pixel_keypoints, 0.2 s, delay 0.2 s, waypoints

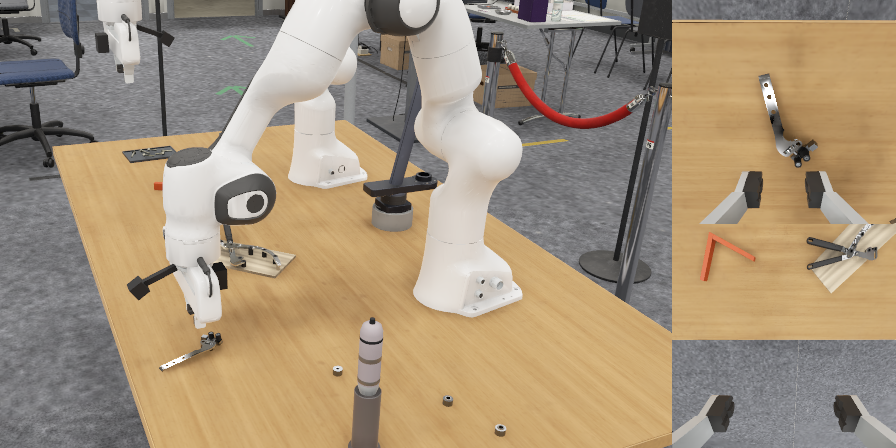R -451 -325 1636, -3 91 41, 41 38 -83, 80. L -238 151 1304, -4 91 40, -41 -38 83, 34. Camera 1522, 4 -91 -41

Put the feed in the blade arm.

L350551499352636498362654504
